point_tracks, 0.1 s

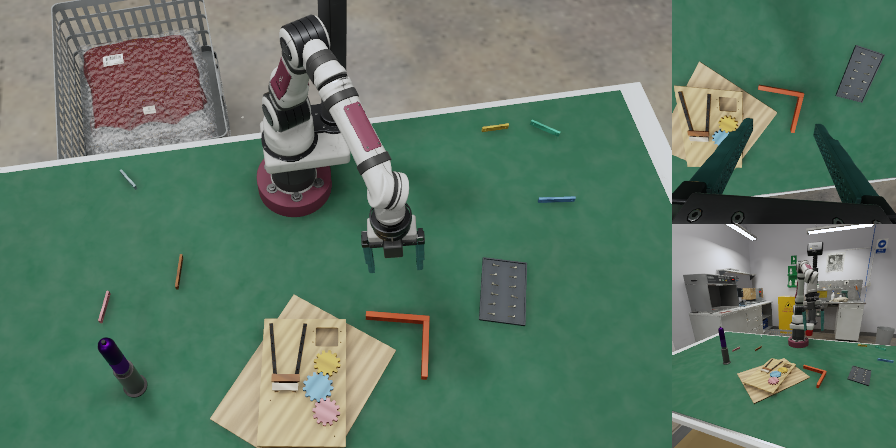R 108 74 1404, 11 52 85, 99 -7 -9, 76. Camera 1504, -1 -50 -87
0: (391.0, 229.8, 1.303)
1: (368.2, 265.3, 1.408)
2: (421.0, 261.9, 1.400)

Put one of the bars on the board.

0: (411.2, 222.5, 1.333)
1: (391.7, 257.0, 1.442)
2: (443.5, 255.5, 1.424)
